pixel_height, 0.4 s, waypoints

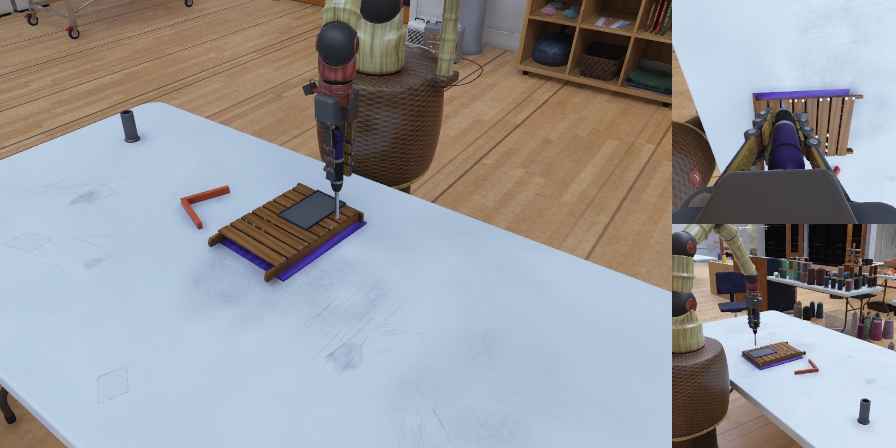R 2 640 1122, 0 100 -3, -65 -2 -76, 29. Base. Camera 828, 0 58 82, 100 0 0

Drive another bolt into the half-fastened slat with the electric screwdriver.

R325168190500500500471
